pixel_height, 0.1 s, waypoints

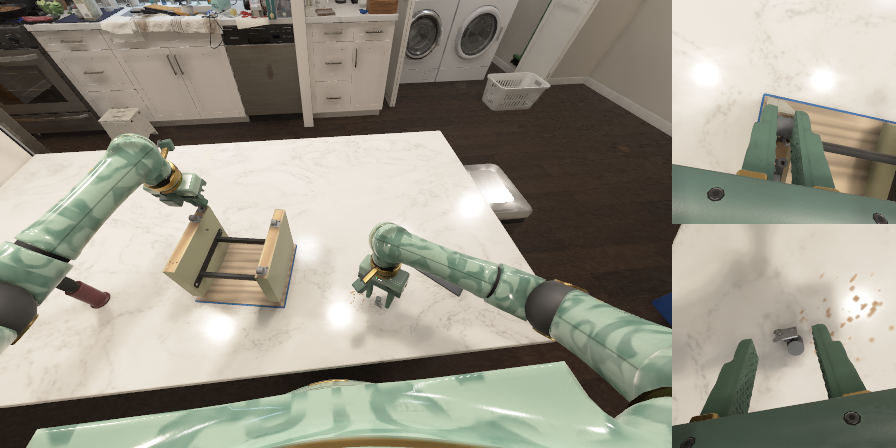R 114 626 232, 1 98 -22, -82 13 55, 45. L -365 473 437, 2 94 34, 100 0 -6, 12. Base. Camera 679, 0 79 61, 100 0 0

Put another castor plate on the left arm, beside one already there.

R378297053500501500500 L199202203500501500488 B500499500
